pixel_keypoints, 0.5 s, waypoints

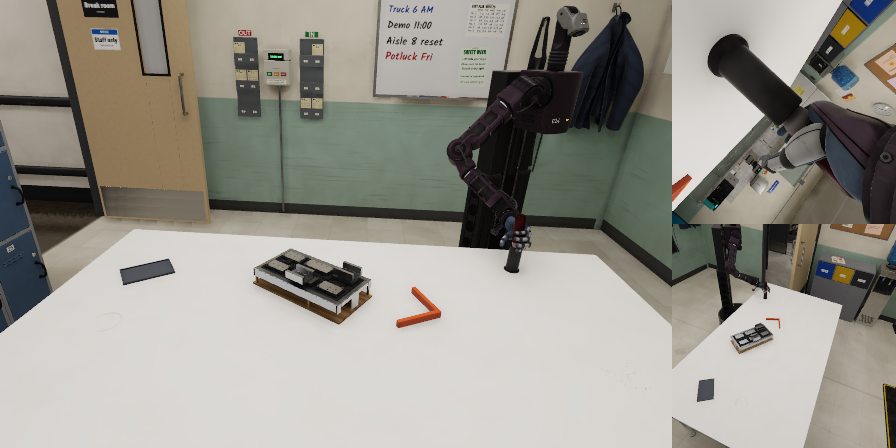R 550 65 1270, -64 40 -65, 76 41 -50, 33, tips 22 14 106, 18 62 106, 4 56 101, -10 43 93, -20 33 78. Base. Camera 671, 2 -91 -41

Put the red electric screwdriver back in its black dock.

R685507500657520509689541490t491476497i499527498m500533504r499546509l497552509 B500500500
